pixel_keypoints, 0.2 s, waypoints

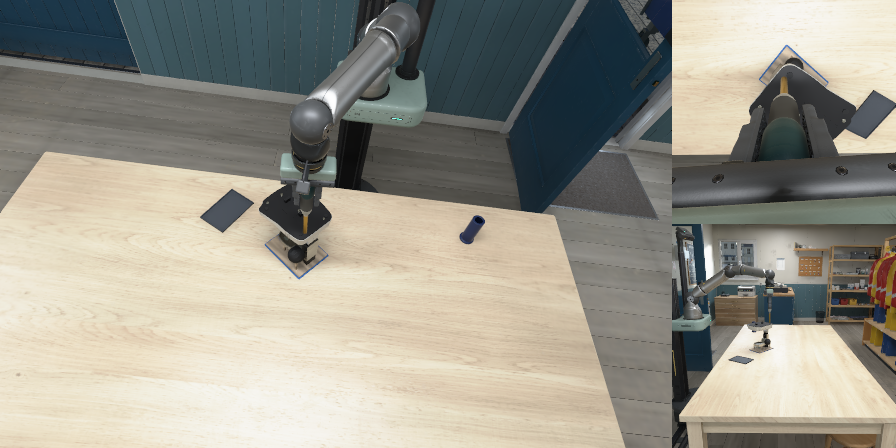R -66 -56 864, -10 56 82, -100 -6 -8, 34. Base. Camera 1788, 9 -57 -82

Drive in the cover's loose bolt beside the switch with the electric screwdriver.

R472409503480464503460463504 B500500500
